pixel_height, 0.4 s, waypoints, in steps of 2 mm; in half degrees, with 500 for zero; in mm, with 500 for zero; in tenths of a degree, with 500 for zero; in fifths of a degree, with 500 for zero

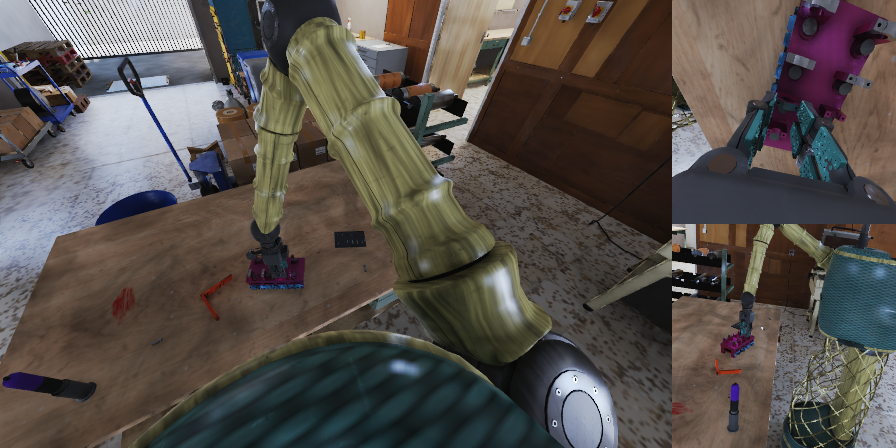R -212 733 451, 0 100 0, -3 0 100, 30. Base. Head -27 47. Camera 1612, 0 73 68, 100 0 0

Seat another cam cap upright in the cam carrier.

R279269438500499500497
